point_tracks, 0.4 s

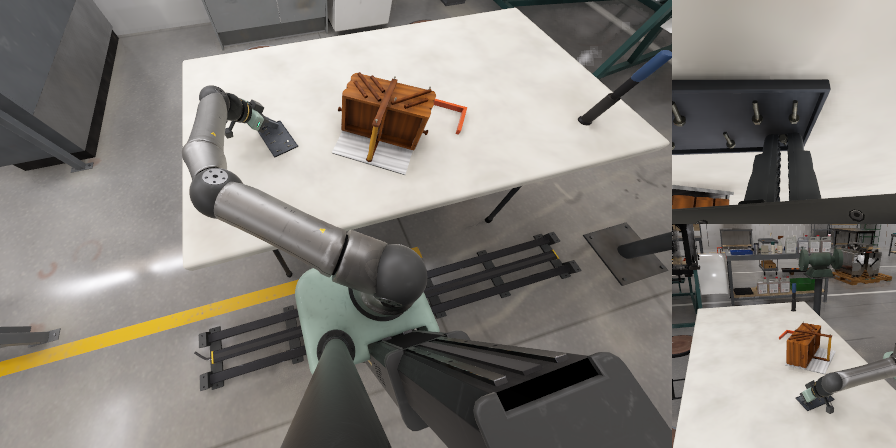R -230 -368 827, 51 -9 86, -64 -70 31, 6. Base. Camera 626, 0 -40 -91
0: (244.9, 112.3, 0.724)
1: (274.7, 125.2, 0.823)
2: (270.8, 121.2, 0.831)
base: (0.000, 0.000, 0.000)

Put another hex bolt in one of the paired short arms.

0: (243.9, 110.3, 0.716)
1: (273.6, 123.1, 0.815)
2: (270.6, 120.0, 0.822)
